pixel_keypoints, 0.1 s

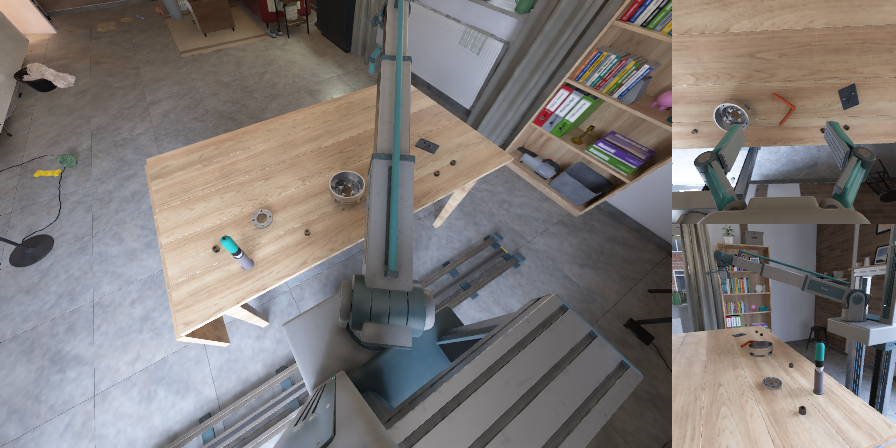R 182 -599 870, -1 51 86, 87 -43 26, 96. Base. Camera 844, 0 -52 -85

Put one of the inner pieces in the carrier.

R561228517541289517564277517
